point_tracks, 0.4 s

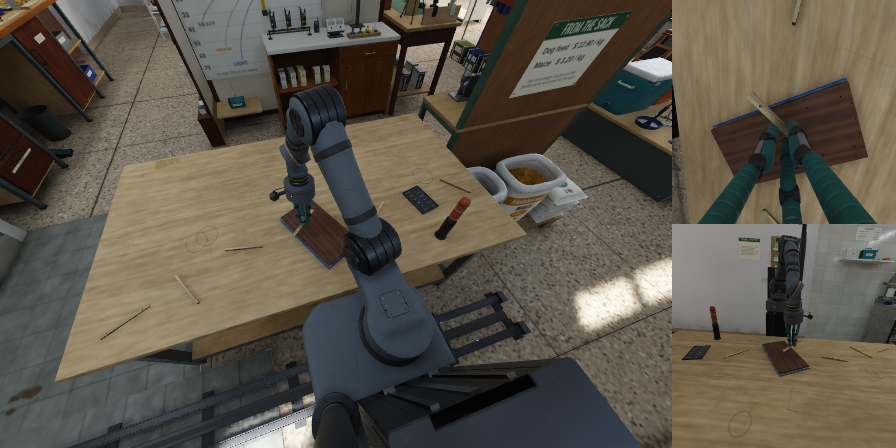R -124 -10 872, -2 66 75, -91 -33 26, 18. Base. Camera 807, 0 -56 -83
0: (300.2, 197.4, 0.781)
1: (307.4, 221.9, 0.867)
2: (298.9, 218.7, 0.876)
base: (0.000, 0.000, 0.000)

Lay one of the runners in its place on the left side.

0: (302.2, 195.4, 0.836)
1: (308.2, 217.0, 0.928)
2: (303.0, 212.3, 0.941)
